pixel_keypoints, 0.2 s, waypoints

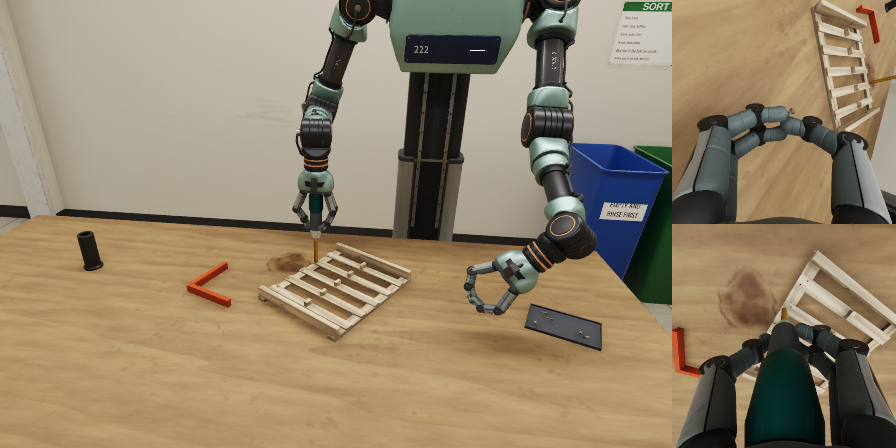R -53 -1 1105, -3 91 41, 100 6 -7, 21, tips 0 -20 145, 12 19 146, -12 16 146. L 284 163 906, -70 60 38, -44 -79 42, 0, tips 0 5 128, 12 -5 129, -12 -4 130. Base. Camera 605, 1 -90 -43

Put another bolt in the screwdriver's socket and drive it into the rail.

R479435503470500503489502503t500497500i500502500m500502500 L681566500628606501636621498t500499499i500501500m500502499 B500500500
